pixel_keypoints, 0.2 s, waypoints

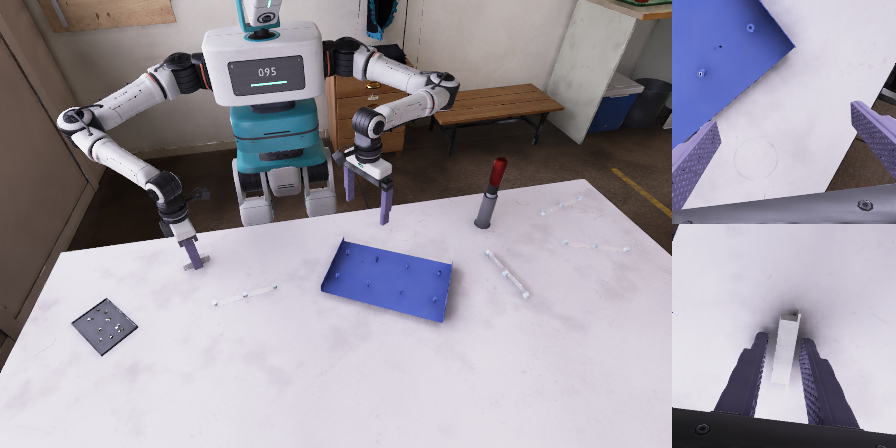R -399 102 1070, 4 73 68, 54 56 -63, 32. L 86 -46 1053, 4 73 68, -64 -50 58, 128. Base. Camera 801, -4 -74 -68

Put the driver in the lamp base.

R347506500359549491360556509 L531421500512455500548494500
